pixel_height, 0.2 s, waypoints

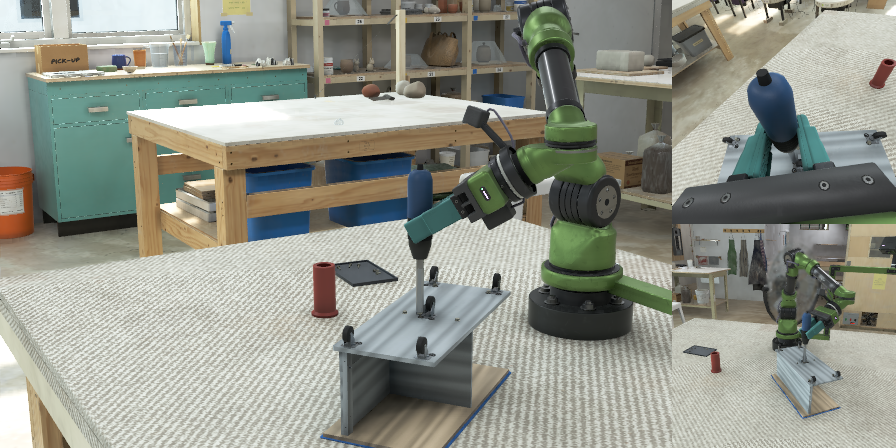R 106 291 1211, -80 53 28, 33 0 94, 32. Camera 540, 0 23 97, 100 2 0

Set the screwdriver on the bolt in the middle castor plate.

R422225249500500500490
